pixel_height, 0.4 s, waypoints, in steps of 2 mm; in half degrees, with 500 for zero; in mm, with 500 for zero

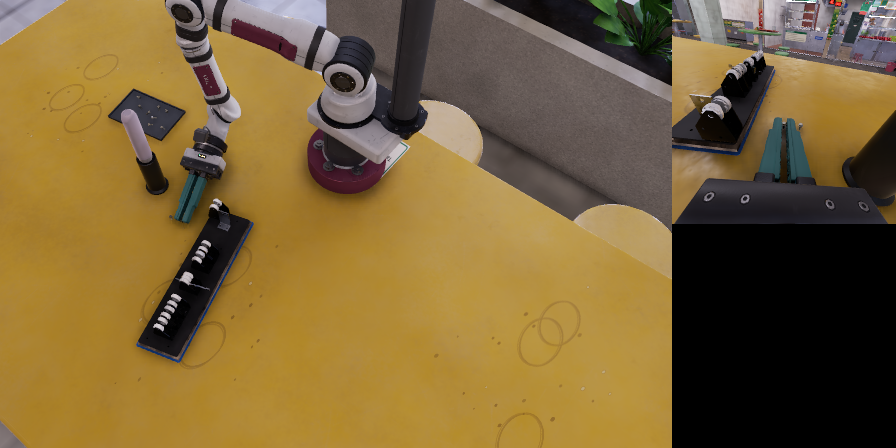R -310 1104 688, -30 30 -90, -95 0 32, 6. Camera 1875, 0 85 52, 100 0 0

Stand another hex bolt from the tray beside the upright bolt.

R183215385501499500515
